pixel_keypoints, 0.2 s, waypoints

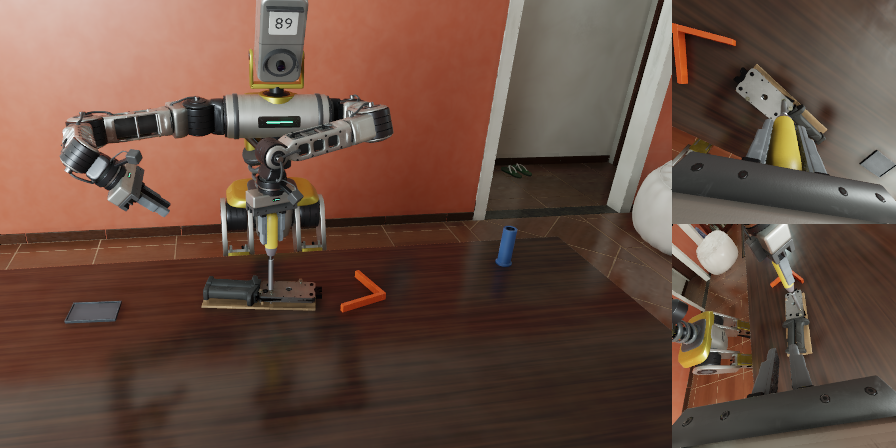R -393 -37 1289, 66 51 55, 15 63 -76, 16. L -154 30 1349, -5 90 44, -85 19 -48, 31. Base. Camera 823, 5 -90 -44

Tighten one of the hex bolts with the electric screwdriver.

R282430501328467500327481500 L435451502427524504443518500 B500500500
